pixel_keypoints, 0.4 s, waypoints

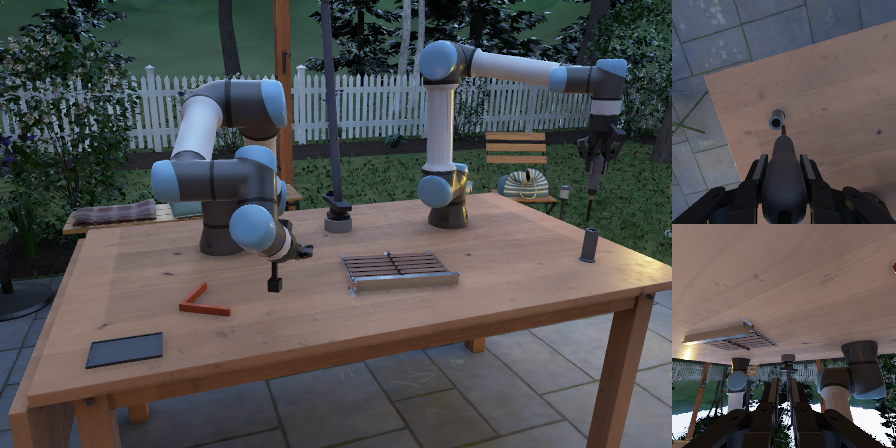R -100 68 1143, 17 22 96, -98 -7 19, 11. L 768 -172 1483, 0 96 29, -100 2 -6, 34. Camera 612, 1 -95 -32

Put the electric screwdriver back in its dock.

R441528500461544501450542499 L771355503757417503772416503
